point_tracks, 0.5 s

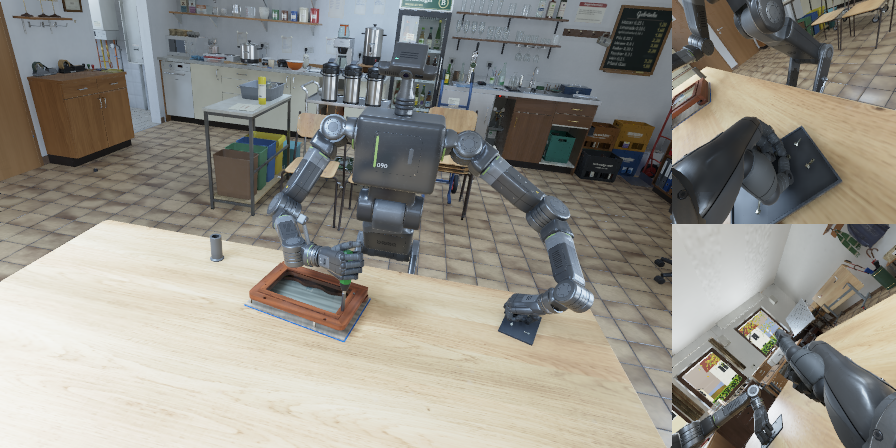R 90 83 1071, 99 -7 13, 14 29 -95, 0, tips 66 95 80, 22 43 73, 6 38 69, -11 36 68, -27 38 71. L 555 295 1236, 2 79 61, 77 38 -52, 0, tips 18 -40 105, 19 -55 107, 6 -43 72, -10 -40 65, -22 -39 58. Base. Camera 779, 7 -89 -45
0: (323.9, 257.6, 1.056)
1: (367.9, 252.7, 1.081)
2: (369.6, 255.5, 1.062)
3: (0.066, 0.095, 0.080)
4: (0.022, 0.043, 0.073)
5: (0.006, 0.038, 0.069)
6: (-0.011, 0.036, 0.068)
7: (-0.027, 0.038, 0.071)
10: (526.2, 292.5, 1.162)
11: (519.0, 320.9, 1.231)
12: (512.5, 317.6, 1.241)
13: (0.018, -0.040, 0.105)
14: (0.019, -0.055, 0.107)
15: (0.006, -0.043, 0.072)
16: (-0.010, -0.040, 0.065)
17: (-0.022, -0.039, 0.058)
base: (0.000, 0.000, 0.000)

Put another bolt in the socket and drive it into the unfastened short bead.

0: (323.8, 258.5, 1.057)
1: (367.8, 253.5, 1.081)
2: (369.4, 256.2, 1.062)
3: (0.064, 0.096, 0.080)
4: (0.022, 0.043, 0.069)
5: (0.005, 0.041, 0.065)
6: (-0.012, 0.038, 0.064)
7: (-0.027, 0.038, 0.068)
10: (526.2, 292.7, 1.162)
11: (519.0, 321.0, 1.231)
12: (512.5, 317.8, 1.241)
13: (0.018, -0.045, 0.103)
14: (0.020, -0.049, 0.104)
15: (0.006, -0.043, 0.067)
16: (-0.010, -0.041, 0.059)
17: (-0.021, -0.040, 0.054)
